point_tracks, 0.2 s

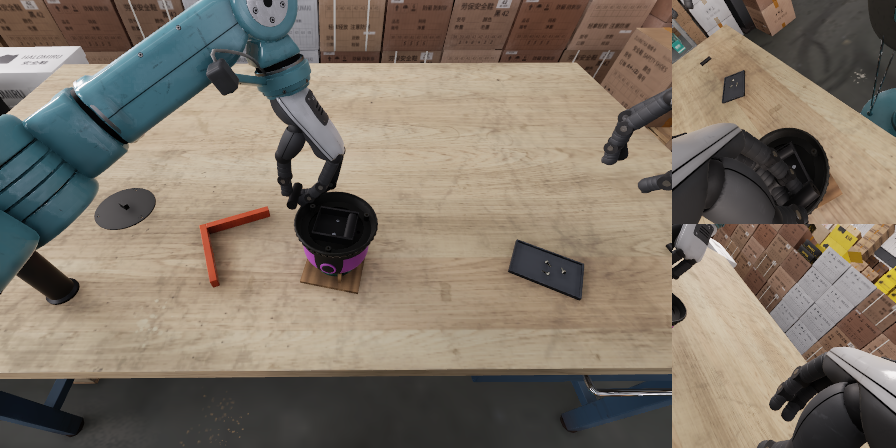R 339 -65 373, -9 49 87, -41 -81 41, 29, tips 15 25 124, 24 69 126, 6 69 125. L -54 -46 465, -36 70 62, -93 -31 -19, 9, tips 16 -34 124, 24 -57 126, 7 -58 125. Base. Head 0 50. Camera 496, 0 -64 -77
0: (763.9, 72.1, 0.268)
1: (651.9, 182.5, 0.362)
2: (617.5, 150.3, 0.383)
3: (0.015, 0.025, 0.124)
4: (0.024, 0.069, 0.126)
5: (0.006, 0.069, 0.125)
10: (325.6, 113.3, 0.391)
11: (286.9, 186.9, 0.462)
12: (306.2, 193.5, 0.467)
13: (0.016, -0.034, 0.124)
14: (0.024, -0.057, 0.126)
15: (0.007, -0.058, 0.125)
base: (0.000, 0.000, 0.000)
head: (0.001, 0.871)

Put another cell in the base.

0: (763.5, 72.4, 0.269)
1: (651.5, 182.7, 0.363)
2: (617.3, 150.5, 0.383)
4: (0.024, 0.068, 0.126)
10: (350.3, 125.4, 0.396)
11: (311.1, 194.0, 0.473)
12: (323.8, 199.6, 0.476)
13: (0.018, -0.049, 0.119)
14: (0.022, -0.049, 0.123)
15: (0.006, -0.052, 0.122)
